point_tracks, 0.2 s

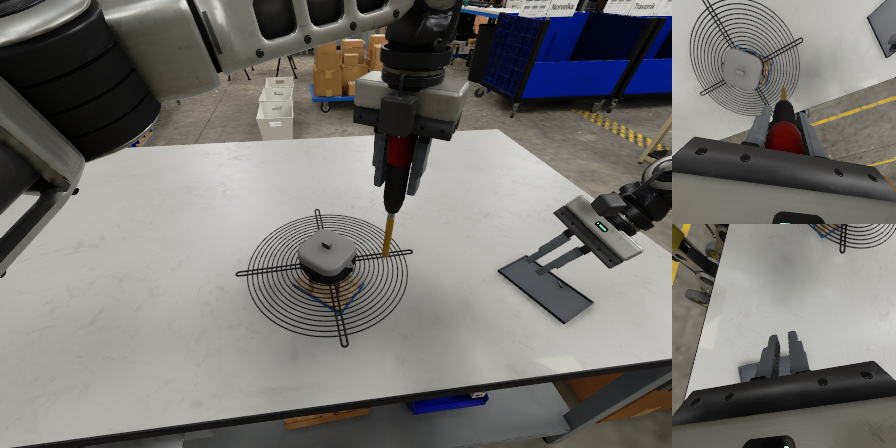R 362 70 519, -56 62 55, -45 -78 43, 14. L 80 -58 383, 0 77 64, 88 30 -37, 35. Base. Head 0 40. Camera 1255, 0 -77 -64
0: (610.5, 220.1, 0.454)
1: (545.3, 270.6, 0.512)
2: (531.1, 254.7, 0.527)
10: (410.5, 79.9, 0.306)
11: (416.1, 184.1, 0.373)
12: (376.3, 173.8, 0.393)
base: (0.000, 0.000, 0.000)
head: (0.000, 0.697)

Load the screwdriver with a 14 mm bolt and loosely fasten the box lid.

0: (619.3, 208.1, 0.462)
1: (568.1, 263.7, 0.529)
2: (550.4, 251.2, 0.542)
10: (391.3, 76.4, 0.312)
11: (394.2, 180.6, 0.377)
12: (367.5, 168.6, 0.401)
head: (-0.002, 0.697)
